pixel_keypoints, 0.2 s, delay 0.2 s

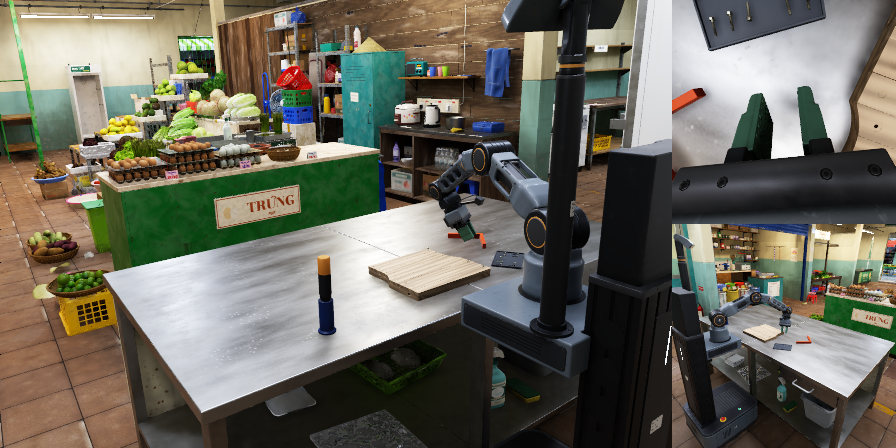R 461 39 1847, 50 87 1, -45 27 -85, 26. Base. Camera 1415, -4 -96 -28

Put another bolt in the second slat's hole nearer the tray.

R624489512653517497651523497 B500500500
